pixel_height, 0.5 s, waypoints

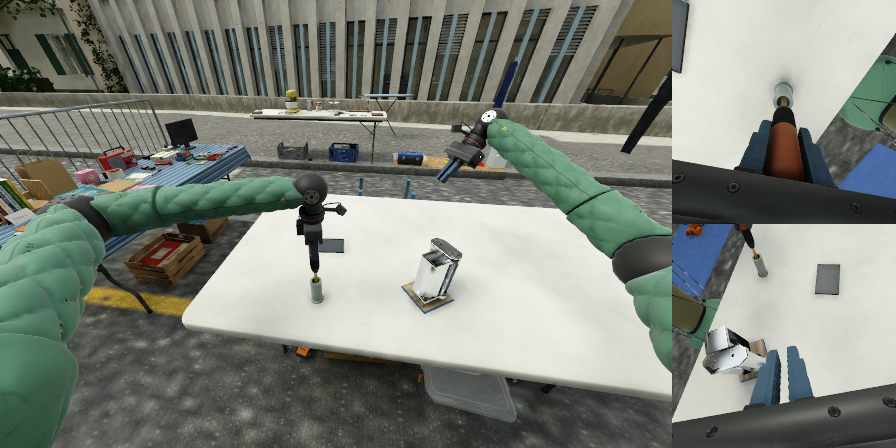R 360 300 716, -59 79 -18, -29 0 96, 10. L -66 455 515, -1 100 0, 12 0 -99, 29. Base. Camera 676, 0 56 83, 100 0 0

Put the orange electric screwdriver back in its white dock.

R441177376500500500501 L314263170500500500471 B500500500
